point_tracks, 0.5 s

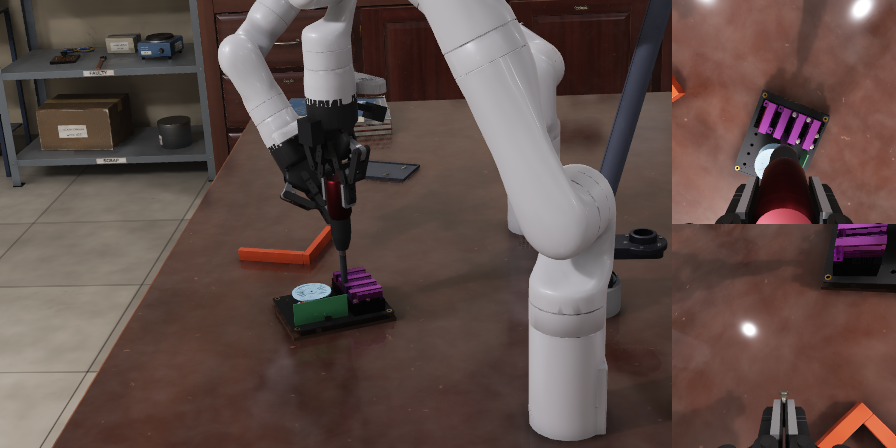R -10 -22 1938, 51 86 3, -80 49 -36, 2. L 4 -54 1676, 8 92 38, 63 25 -73, 38. Camera 1524, -7 -93 -36
0: (293.6, 150.4, 1.934)
1: (333.9, 207.2, 1.942)
2: (323.9, 213.3, 1.934)
10: (331.1, 110.1, 1.630)
11: (349.8, 191.5, 1.655)
12: (325.4, 182.7, 1.697)

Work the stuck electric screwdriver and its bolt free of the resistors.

0: (268.3, 173.2, 1.839)
1: (316.3, 228.5, 1.834)
2: (306.8, 235.2, 1.828)
10: (331.3, 118.0, 1.632)
11: (347.9, 198.3, 1.660)
12: (327.7, 191.0, 1.695)
